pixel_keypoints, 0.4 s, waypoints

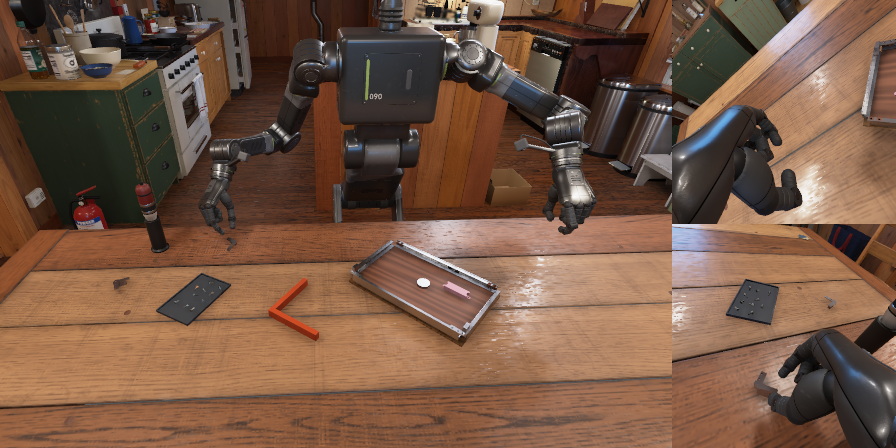R -309 10 1103, 31 91 28, -62 42 -66, 11, tips 15 28 125, 15 65 126, 6 44 74, -10 40 66, -21 39 59. L 505 8 901, 0 84 54, -5 -54 84, 19, tips 17 -23 106, 17 -71 107, 6 -44 74, -10 -40 66, -21 -39 59. Base. Camera 658, 0 -84 -54

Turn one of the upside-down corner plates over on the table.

R379465511399519508393525513t500500500i501500500m500500500r500500500l500500500 L734434500712497500721511500t500500499i500500500m500500500r500500500l500500500 B500500500
